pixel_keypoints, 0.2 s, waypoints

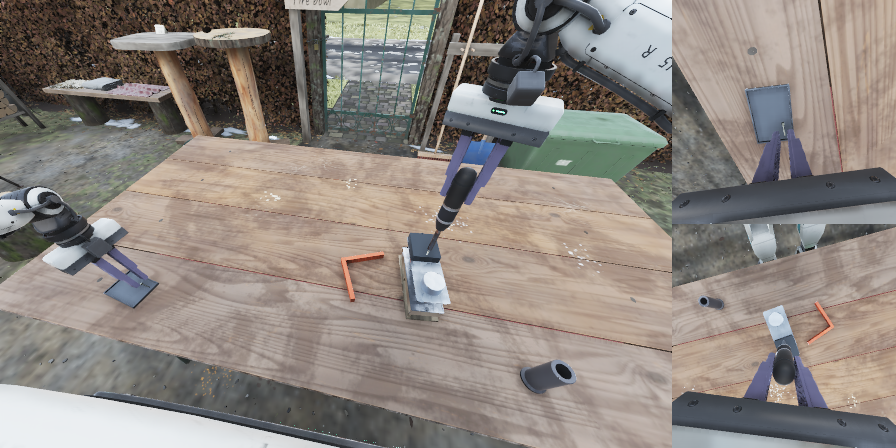R 228 -59 425, 0 69 73, -83 -41 38, 33. L -533 149 611, 19 72 67, 34 -69 64, 14. Base. Head 9 47. Camera 589, 0 -68 -73

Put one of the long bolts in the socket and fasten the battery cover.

R651358504625455518614450489 L262538500 B500500500 E500500
